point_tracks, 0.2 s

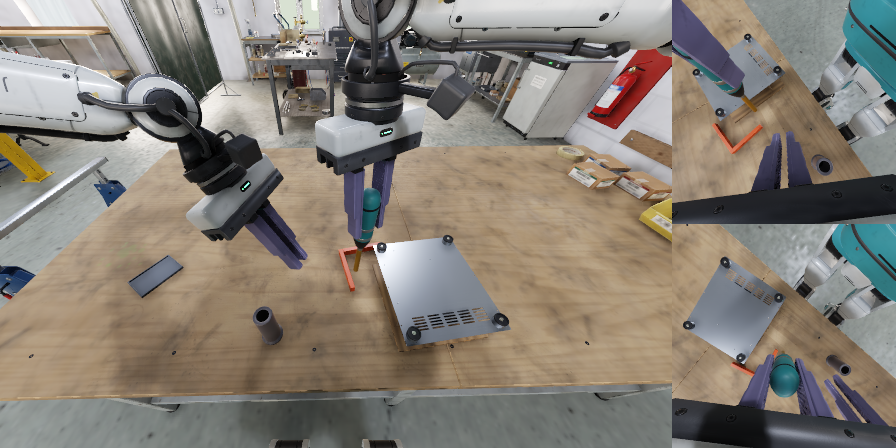R 48 0 362, 4 75 66, -84 38 -39, 33. L -69 59 388, 45 70 56, -36 71 -61, 9. Base. Head 0 45. Camera 552, 0 -71 -71
0: (369.4, 151.5, 0.283)
1: (377.2, 216.7, 0.373)
2: (351.4, 229.2, 0.352)
10: (249.4, 205.5, 0.321)
11: (291.0, 264.0, 0.379)
12: (298.8, 250.6, 0.397)
base: (0.000, 0.000, 0.000)
head: (0.000, 0.787)

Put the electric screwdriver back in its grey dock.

0: (345.0, 158.7, 0.275)
1: (350.7, 228.9, 0.356)
2: (339.0, 232.7, 0.350)
10: (218.8, 204.4, 0.309)
11: (261.6, 265.9, 0.370)
12: (271.5, 252.1, 0.388)
